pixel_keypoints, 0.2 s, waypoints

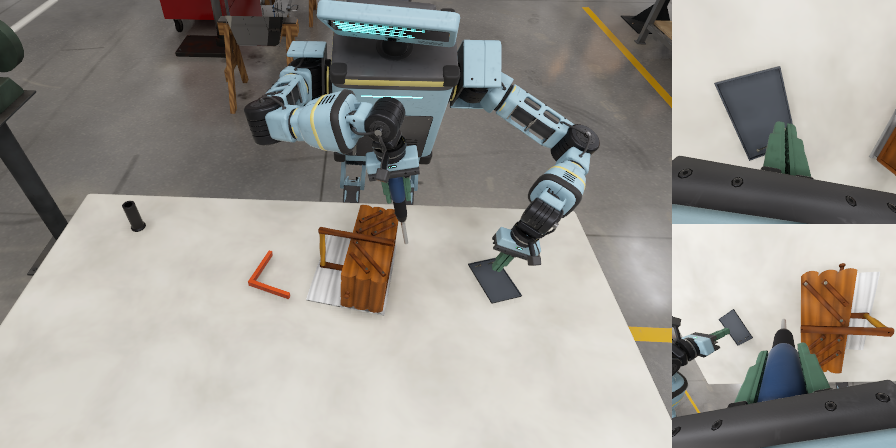R 146 -66 1038, 22 69 68, -97 13 19, 34. L 455 119 1249, -25 67 70, -95 -31 -5, 2. Base. Camera 1823, 0 -70 -71

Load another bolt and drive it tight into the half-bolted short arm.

R563398567585447554577452551 L687512505658551500661552505 B500500500
